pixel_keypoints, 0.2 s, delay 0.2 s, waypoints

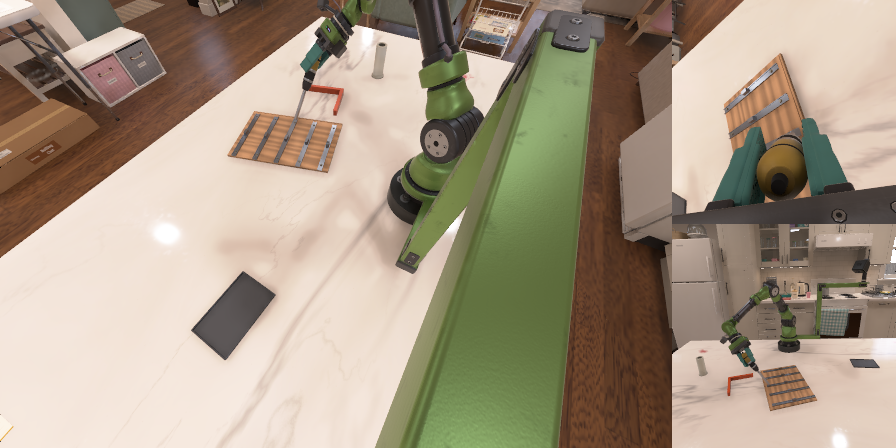R -81 -470 720, -71 52 47, 32 -35 88, 33. Camera 530, 0 -50 -87

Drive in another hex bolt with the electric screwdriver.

R499208490467260498474265485
